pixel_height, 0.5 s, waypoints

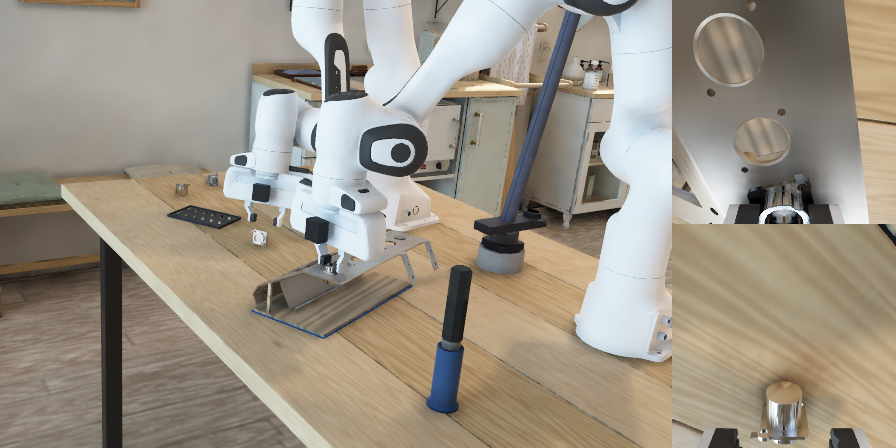R -114 541 1653, -4 99 -13, 95 0 -30, 46. L 33 471 1233, 0 100 -1, 67 -1 -75, 24. Camera 595, 3 31 95, 100 -8 0

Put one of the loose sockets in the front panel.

R263226035499500500500 L331260124500500500515
